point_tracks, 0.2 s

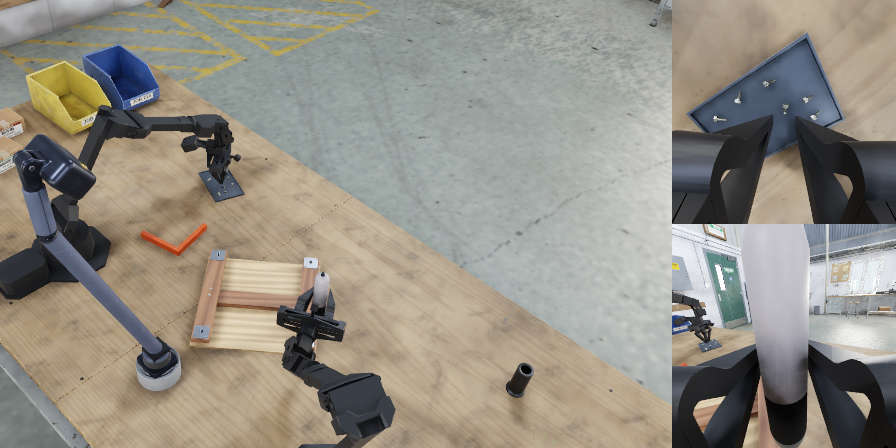R -33 157 1463, 24 -64 73, 96 24 -11, 32. L -356 -141 1985, -10 72 69, -8 68 -73, 20. Camera 1339, 10 -72 -69
0: (306.3, 332.1, 1.376)
1: (309.8, 288.9, 1.466)
2: (331.7, 294.7, 1.460)
10: (219.1, 146.5, 1.902)
11: (218.5, 181.7, 1.970)
12: (221.2, 173.5, 1.999)

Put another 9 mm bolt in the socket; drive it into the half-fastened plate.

0: (305.5, 332.9, 1.377)
1: (311.3, 290.3, 1.466)
2: (328.7, 294.8, 1.462)
10: (219.1, 146.5, 1.902)
11: (218.5, 181.6, 1.970)
12: (221.2, 173.6, 1.999)
